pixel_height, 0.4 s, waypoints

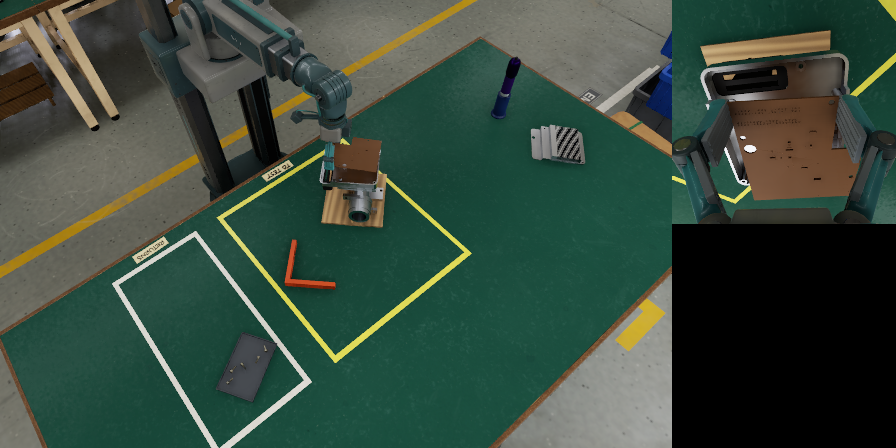R -56 1020 890, -5 100 2, 19 -1 98, 81. Base. Camera 1185, -4 84 55, 100 5 0

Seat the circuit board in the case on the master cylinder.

R327162147500492501496 B500500500
